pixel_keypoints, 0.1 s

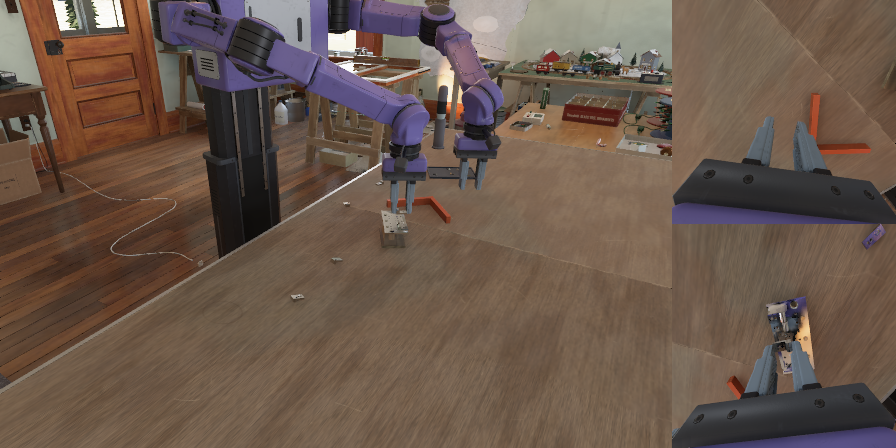R 151 -40 1074, 1 90 44, -100 -1 3, 23. L 337 -102 1165, -1 90 44, -100 -3 4, 29. Base. Camera 524, 0 -89 -45

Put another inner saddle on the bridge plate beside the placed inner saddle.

R567406504568479504560480503 L640368502623437502643438502 B500500500
